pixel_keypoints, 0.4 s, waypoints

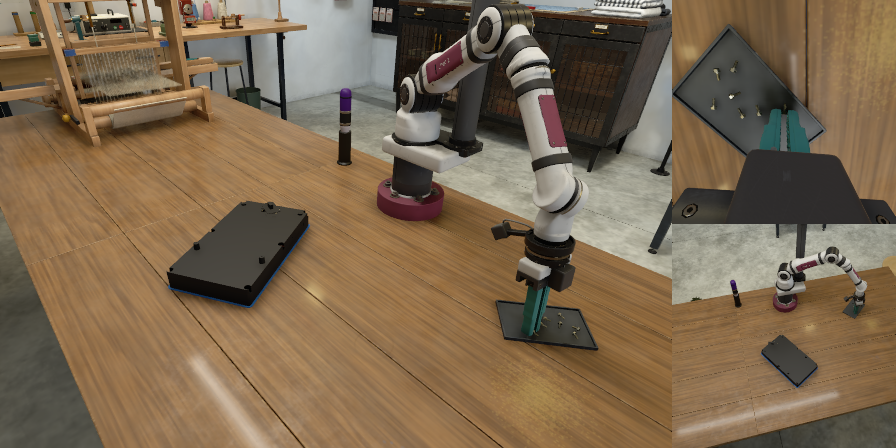R 333 173 732, 4 89 45, -84 27 -47, 6. Camera 538, 1 -86 -52

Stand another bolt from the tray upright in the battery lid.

R696543481683629484676636488
